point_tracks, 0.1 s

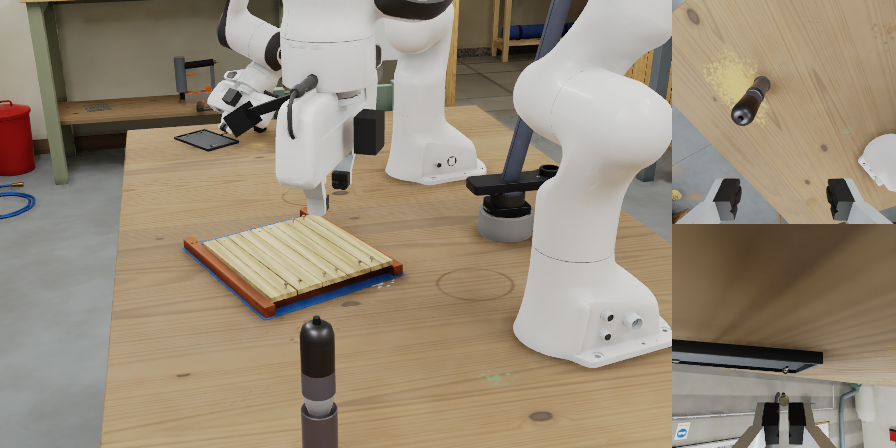R -272 -241 2027, -53 83 -19, 73 33 -60, 6. L -6 -36 825, 2 92 40, 31 -38 87, 60. Camera 625, -2 -92 -40
0: (252.2, 87.7, 2.051)
1: (222.4, 124.7, 2.035)
2: (229.3, 127.4, 2.019)
10: (327.1, 70.1, 0.777)
11: (341.4, 174.6, 0.860)
12: (316.3, 201.7, 0.790)

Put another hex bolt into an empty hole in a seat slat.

0: (250.0, 77.5, 2.009)
1: (222.8, 117.0, 1.991)
2: (229.4, 119.9, 1.984)
10: (327.1, 70.1, 0.777)
11: (341.5, 174.7, 0.859)
12: (316.3, 201.7, 0.790)
